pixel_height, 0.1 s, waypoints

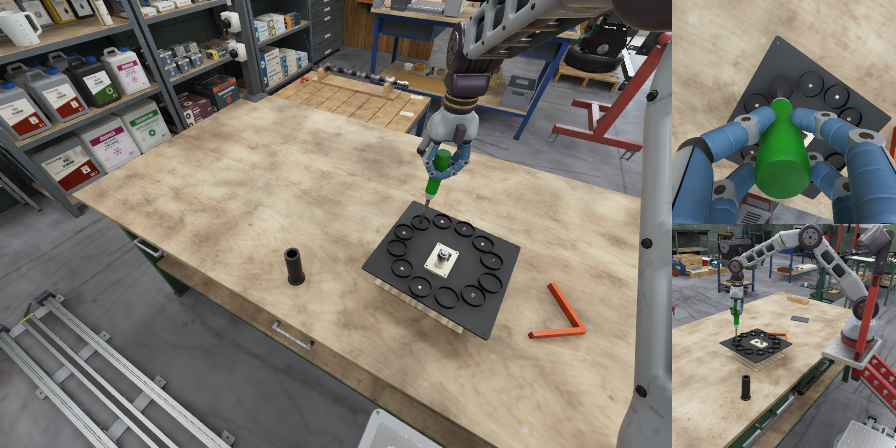R 239 407 534, 3 100 1, 100 -3 -2, 11, tips 21 -14 144, 18 13 144, -18 4 141, -18 -5 142. Base. Head 30 48. Camera 684, 0 74 67, 100 0 0

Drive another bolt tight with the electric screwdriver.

R438171272500500500489t498526485i500461474m500471478r500531477 B500500500 E498500
